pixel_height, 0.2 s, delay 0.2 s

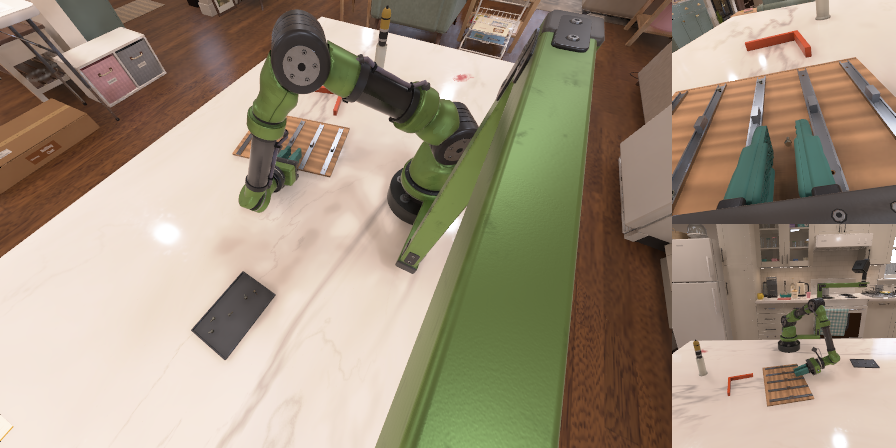R -124 499 525, 27 27 92, 96 0 -29, 22. Camera 530, 0 87 50, 100 0 0

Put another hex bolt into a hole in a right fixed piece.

R293152029500501500493
